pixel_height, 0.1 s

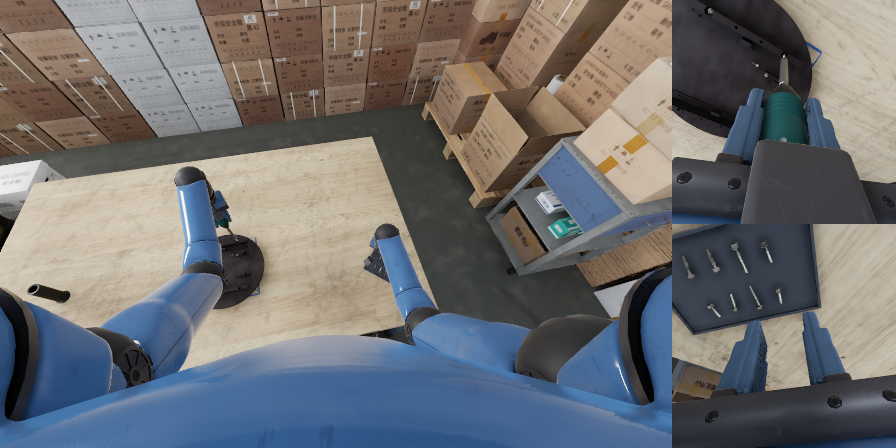R 185 936 411, 11 98 17, -84 0 55, 34. L -405 782 464, 0 100 0, 85 0 52, 36. Base. Camera 993, 0 87 50, 100 0 0

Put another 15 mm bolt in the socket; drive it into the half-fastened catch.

R382251057 L221219210500500500490 B500500500
